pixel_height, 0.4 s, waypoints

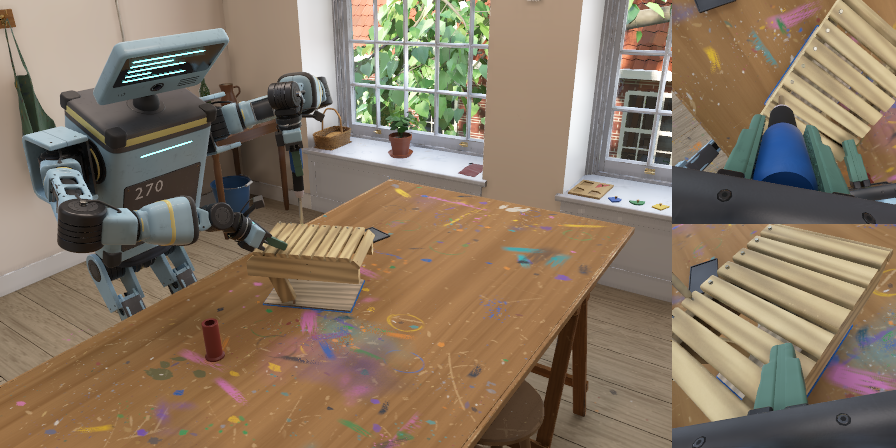R -182 681 1426, 69 60 40, 50 0 -86, 0. L -133 524 1583, 10 99 1, 12 0 -99, 36. Base. Camera 868, -2 40 92, 100 6 0

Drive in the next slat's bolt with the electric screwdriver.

R280245184500500501501 L298169341500500500490 B500500500
